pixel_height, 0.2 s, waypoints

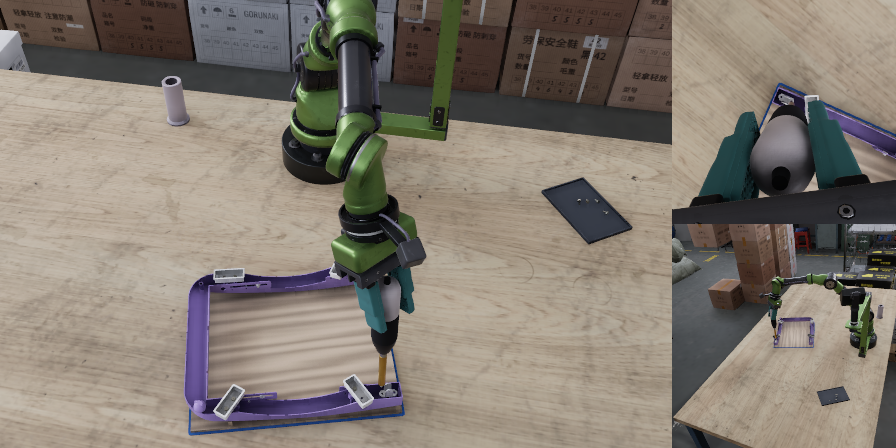R 68 731 568, 20 95 -24, -77 0 -64, 36. Camera 961, 0 71 70, 100 0 0

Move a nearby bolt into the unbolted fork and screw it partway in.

R390315219499499500464
